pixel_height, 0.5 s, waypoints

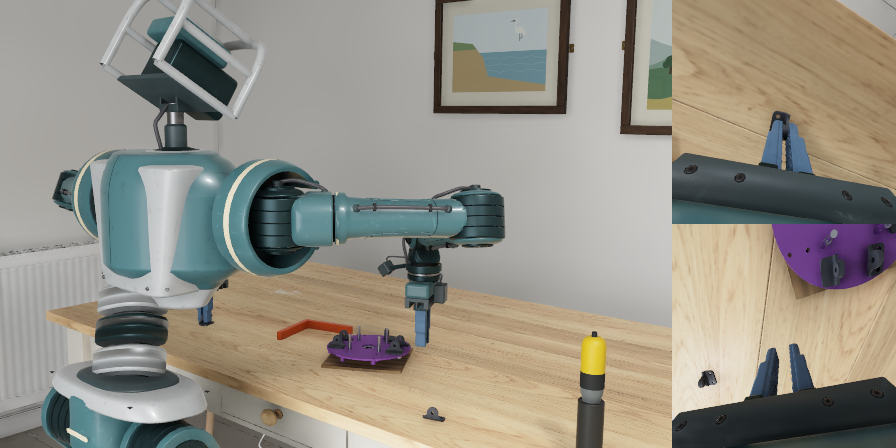R 171 452 1528, 0 100 0, 33 0 94, 15. L -316 498 1868, -1 100 0, -87 0 50, 6. Base. Camera 543, 0 14 99, 100 0 0

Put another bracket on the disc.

L228307072500553500494 B500500500
